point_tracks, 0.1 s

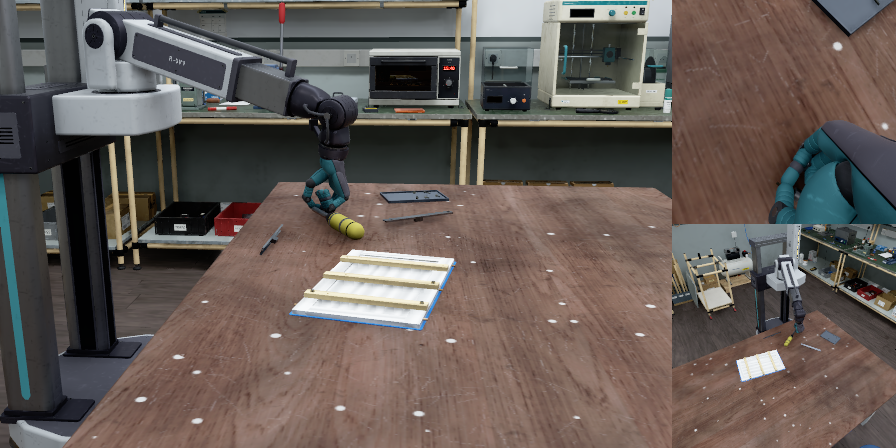R -58 -29 1624, -66 75 9, 67 53 51, 0, tips 18 43 103, 20 54 102, 7 33 72, -8 29 66, -17 31 58. Base. Camera 1165, 0 -97 -26
0: (344.4, 168.7, 1.614)
1: (305.3, 207.3, 1.619)
2: (311.6, 212.2, 1.629)
3: (0.018, 0.043, 0.103)
4: (0.020, 0.054, 0.102)
5: (0.007, 0.033, 0.072)
6: (-0.008, 0.029, 0.066)
7: (-0.017, 0.031, 0.058)
base: (0.000, 0.000, 0.000)

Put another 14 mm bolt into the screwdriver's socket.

0: (345.0, 168.7, 1.612)
1: (305.9, 207.3, 1.618)
2: (312.1, 212.3, 1.628)
3: (0.018, 0.048, 0.100)
4: (0.021, 0.050, 0.100)
5: (0.007, 0.033, 0.071)
6: (-0.009, 0.029, 0.064)
7: (-0.016, 0.031, 0.058)
